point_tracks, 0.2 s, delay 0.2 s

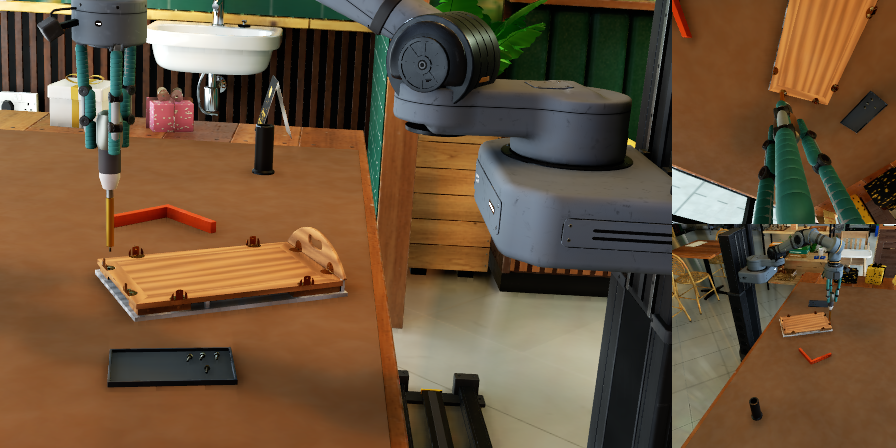R -317 -118 1483, -6 95 30, 99 9 -7, 37. Base. Camera 528, 6 -96 -28
0: (108.6, 53.6, 1.446)
1: (88.9, 137.5, 1.485)
2: (128.5, 140.8, 1.481)
base: (0.000, 0.000, 0.000)

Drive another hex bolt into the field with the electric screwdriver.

0: (107.2, 59.6, 1.446)
1: (93.4, 143.8, 1.484)
2: (121.2, 146.1, 1.482)
